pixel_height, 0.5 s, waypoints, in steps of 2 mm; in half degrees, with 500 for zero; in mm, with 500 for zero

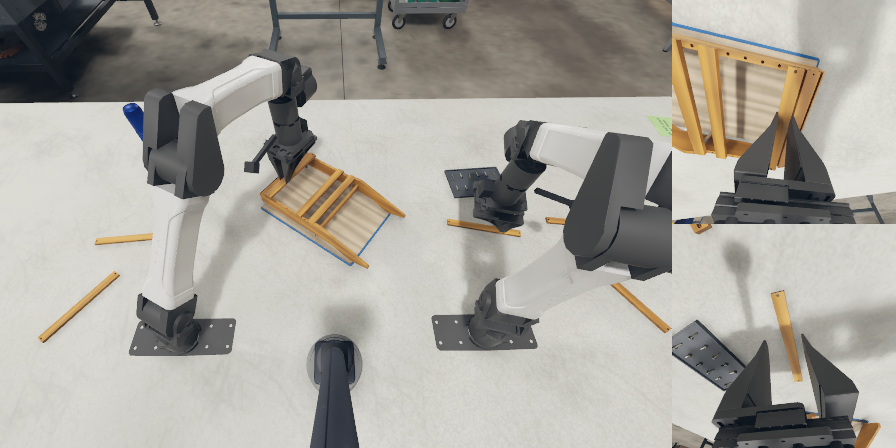R 393 591 396, 0 100 5, -22 5 -97, 44. L -125 555 496, 4 100 -3, -81 6 58, 15. Camera 1392, 0 84 55, 100 0 0

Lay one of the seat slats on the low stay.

R503220400500500500500 L283177419500500500515
